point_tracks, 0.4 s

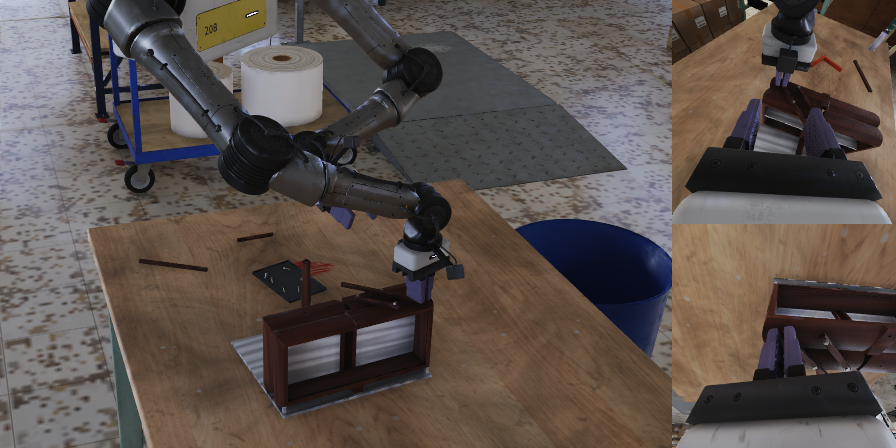R 152 125 1915, -3 88 47, -75 29 -59, 6. L 47 -20 1982, 60 66 -45, -76 29 -58, 54. Base. Camera 1174, 2 -89 -46
0: (422.2, 233.4, 1.859)
1: (422.9, 288.7, 1.923)
2: (412.9, 293.4, 1.907)
10: (322.2, 171.7, 2.036)
11: (344.7, 218.0, 1.960)
12: (374.1, 206.9, 2.003)
base: (0.000, 0.000, 0.000)

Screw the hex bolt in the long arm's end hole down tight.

0: (422.4, 233.6, 1.859)
1: (423.8, 292.1, 1.913)
2: (413.1, 290.5, 1.917)
10: (322.3, 171.7, 2.036)
11: (344.8, 217.9, 1.960)
12: (374.1, 206.9, 2.004)
